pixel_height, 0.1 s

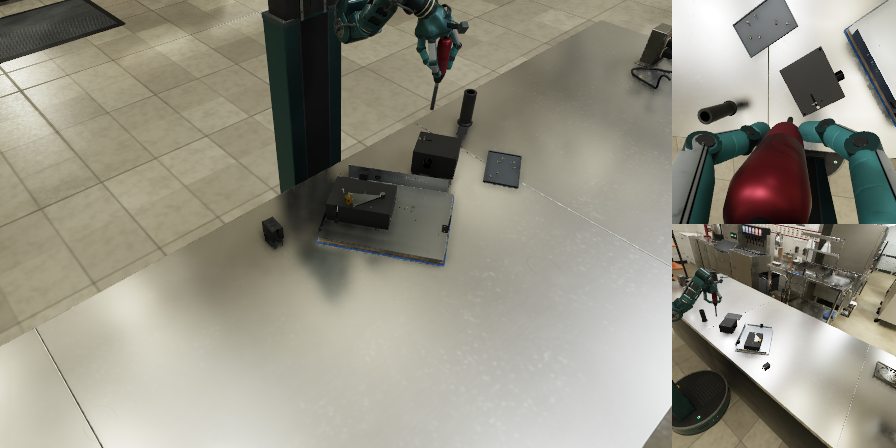R 266 657 1270, 24 97 -3, -95 23 -22, 28, tips 0 -23 153, 21 12 152, -17 10 148. Base. Camera 932, 0 69 72, 100 0 0

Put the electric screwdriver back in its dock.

R446060276499482497485t501523489i470475477m532483475 B500500500
